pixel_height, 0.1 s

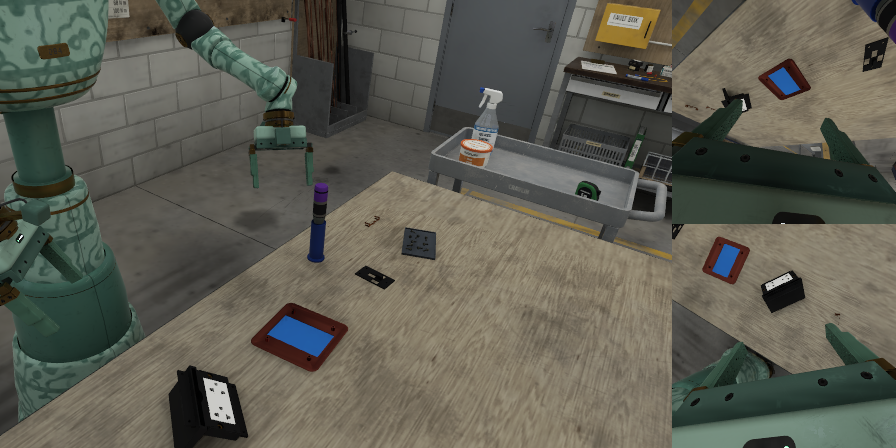R -360 500 582, 50 86 7, 15 0 -99, 110. L -76 500 1028, 14 87 -48, 96 -1 27, 110. Base. Camera 784, 4 50 86, 100 -9 0

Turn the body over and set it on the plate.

R064313255500500500500 L282193254500500500500 B500500500
